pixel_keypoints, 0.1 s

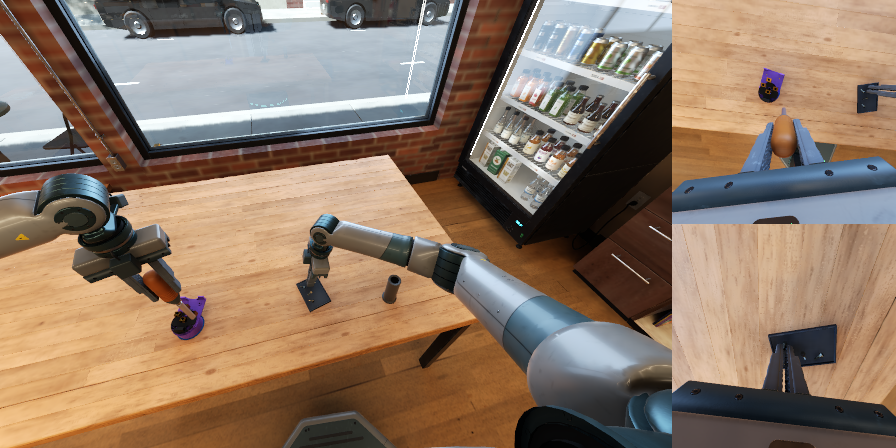R -88 198 857, -23 70 67, 18 71 -68, 5. L -380 147 554, 0 68 73, 87 -36 34, 34. Base. Camera 776, 0 -69 -73

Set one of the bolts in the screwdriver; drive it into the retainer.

R476554495473578503474592495 L297550498339590496318603502 B500500500
